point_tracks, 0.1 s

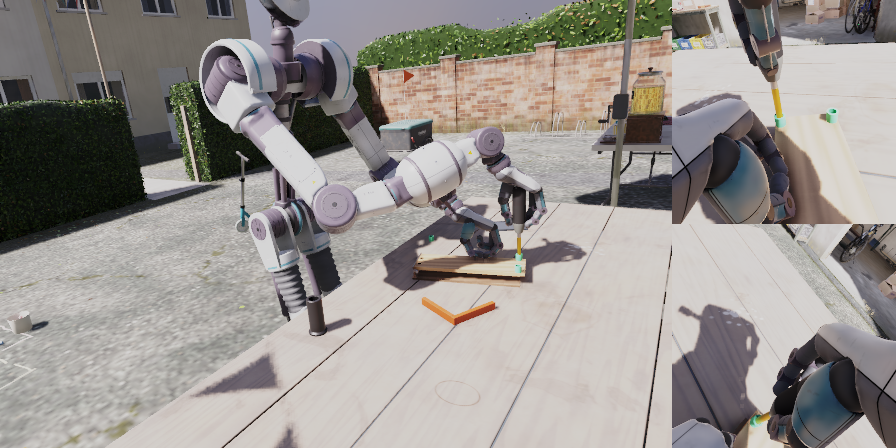R 522 -11 1267, 1 96 30, 99 3 -13, 25, tips 23 36 153, 33 80 154, 8 83 153. L 446 106 1338, 4 99 -11, -98 6 17, 0, tips 24 -50 131, 28 -66 134, 9 -55 81. Base. Camera 1352, -11 -95 -31
0: (521.6, 178.0, 1.231)
1: (508.8, 219.0, 1.270)
2: (525.0, 219.4, 1.264)
3: (0.023, 0.036, 0.153)
4: (0.033, 0.080, 0.154)
5: (0.008, 0.083, 0.153)
10: (479.1, 218.8, 1.351)
11: (478.9, 258.3, 1.340)
12: (485.7, 258.0, 1.336)
13: (0.024, -0.050, 0.131)
14: (0.028, -0.066, 0.134)
15: (0.009, -0.055, 0.081)
base: (0.000, 0.000, 0.000)

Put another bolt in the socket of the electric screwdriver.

0: (521.8, 174.8, 1.229)
1: (511.5, 216.1, 1.266)
2: (522.3, 216.4, 1.262)
3: (0.024, 0.063, 0.144)
4: (0.032, 0.070, 0.150)
5: (0.008, 0.070, 0.149)
10: (479.0, 220.8, 1.353)
11: (478.6, 260.2, 1.342)
12: (485.5, 259.9, 1.338)
13: (0.024, -0.051, 0.132)
14: (0.028, -0.065, 0.133)
15: (0.009, -0.055, 0.082)
